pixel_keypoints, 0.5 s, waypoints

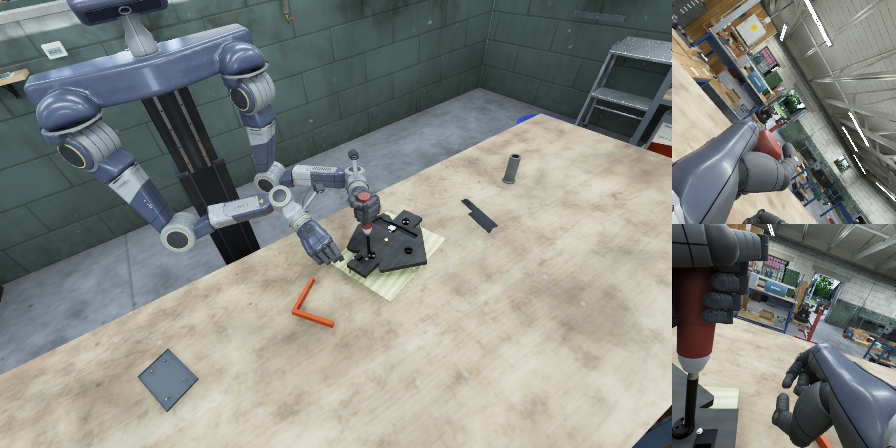R 13 97 899, 59 70 40, 29 28 -91, 0, tips 17 36 107, 18 58 107, 6 43 74, -10 40 66, -22 39 60. L 41 -24 821, -54 52 -67, -83 -21 51, 0, tips 36 -63 102, 20 -35 72, 6 -34 70, -9 -31 65, -22 -30 63. Base. Camera 829, -12 -72 -68

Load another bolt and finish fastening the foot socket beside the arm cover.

R477506500503548500505552500t500500499i500500500m500500500r500500500l500500500 L537454503511484505519487501t498498499i502491484m499487489r499487488l501491485 B501501500
